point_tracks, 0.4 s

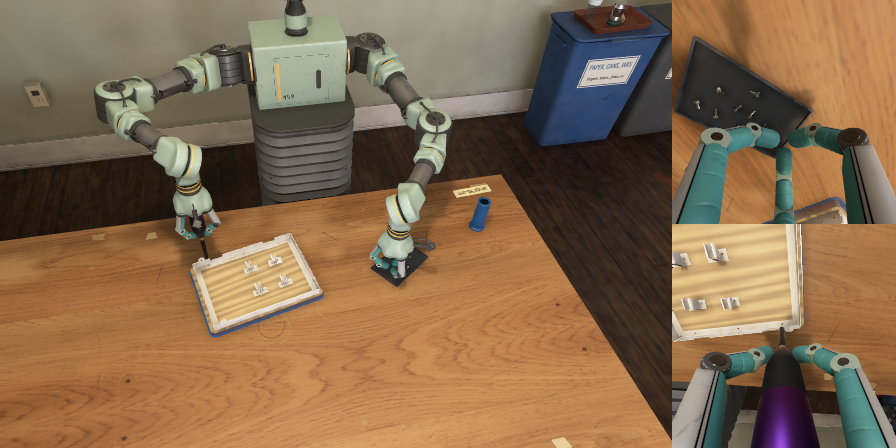R -357 15 1345, -4 68 73, -98 -18 10, 24, tips 0 -22 144, 17 9 144, -17 9 144. L 154 123 1437, -4 68 73, 34 70 -63, 12, tips 0 14 133, 12 -7 133, -12 -7 132. Base. Camera 1165, 2 -68 -73
0: (190.5, 196.0, 1.257)
1: (206.0, 230.4, 1.343)
2: (189.9, 227.5, 1.348)
3: (0.000, -0.022, 0.144)
4: (0.017, 0.009, 0.144)
5: (-0.017, 0.009, 0.144)
10: (395.8, 238.9, 1.349)
11: (392.6, 271.7, 1.426)
12: (387.9, 263.0, 1.447)
13: (0.000, 0.014, 0.133)
14: (0.012, -0.007, 0.133)
15: (-0.012, -0.007, 0.132)
base: (0.000, 0.000, 0.000)

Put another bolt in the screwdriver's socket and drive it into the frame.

0: (190.5, 195.4, 1.257)
1: (203.4, 229.4, 1.343)
2: (192.6, 227.4, 1.346)
3: (0.002, 0.003, 0.130)
4: (-0.016, -0.011, 0.116)
5: (0.005, -0.007, 0.129)
10: (390.4, 228.9, 1.365)
11: (381.0, 261.5, 1.441)
12: (374.6, 253.2, 1.458)
15: (-0.012, -0.007, 0.133)
base: (0.000, 0.000, -0.001)
